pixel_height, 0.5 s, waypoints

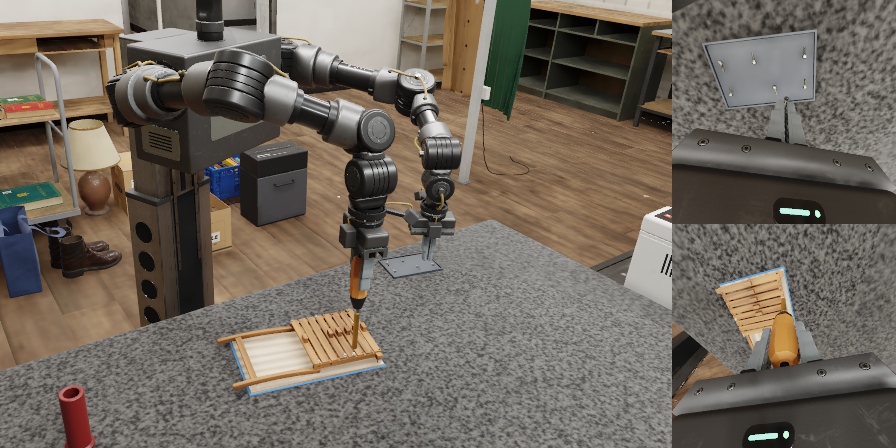R 77 616 1016, -3 100 -2, 36 -1 -93, 31. L 278 778 1417, 0 100 6, 100 0 7, 2. Base. Camera 829, 2 44 90, 100 -5 0

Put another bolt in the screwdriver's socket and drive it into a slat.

R358277215500500500469 L421254061514580496502 B500500500
